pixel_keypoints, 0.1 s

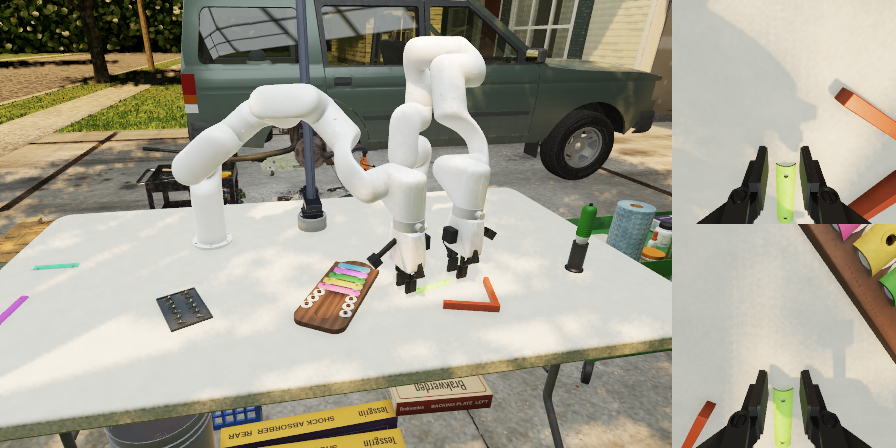R 178 142 1046, 4 91 42, -43 -37 83, 30. L 326 113 1110, -4 92 40, 42 37 -83, 30. Camera 1360, 0 -91 -41

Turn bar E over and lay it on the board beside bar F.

R571522502572588511566580494 L626502501623568509616560494
